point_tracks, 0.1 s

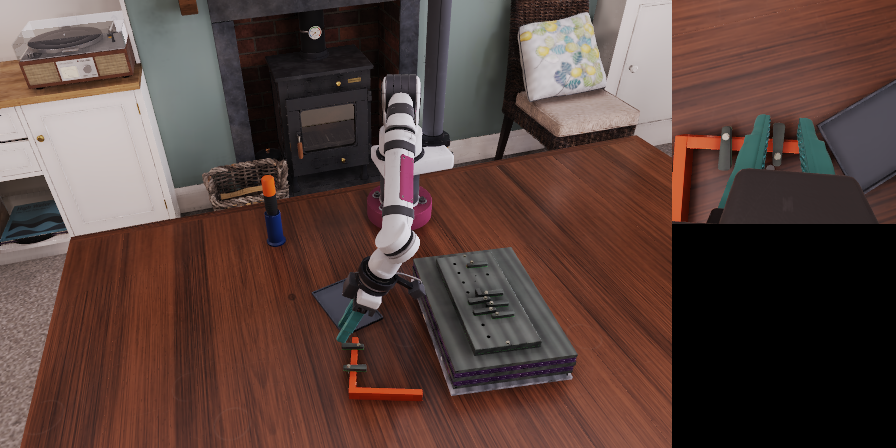R 15 202 1039, -35 71 61, 10 -62 78, 23. Camera 1604, -5 -81 -59
0: (367.2, 288.5, 0.966)
1: (341.7, 337.4, 1.022)
2: (343.7, 320.0, 1.055)

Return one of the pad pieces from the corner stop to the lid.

0: (371.2, 290.8, 0.973)
1: (341.9, 339.7, 1.023)
2: (343.4, 322.6, 1.058)
